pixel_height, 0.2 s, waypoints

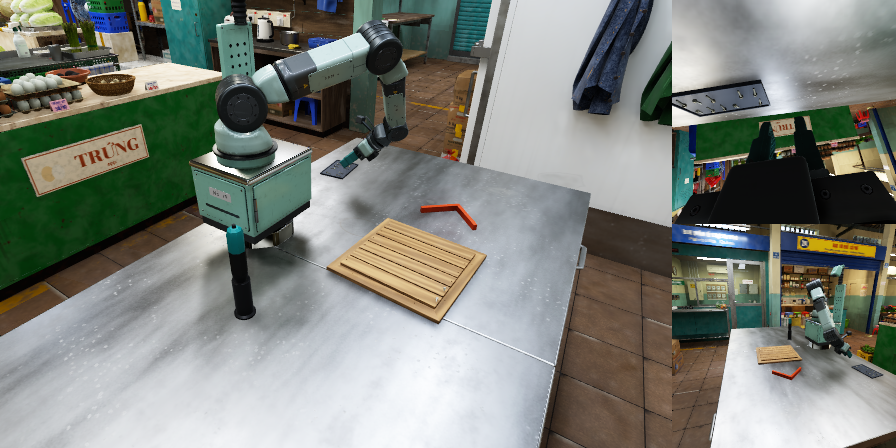R 50 562 1319, -69 68 27, -37 -1 -93, 25. Camera 649, 1 53 85, 100 -2 0

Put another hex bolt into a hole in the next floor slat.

R341157079504500509500
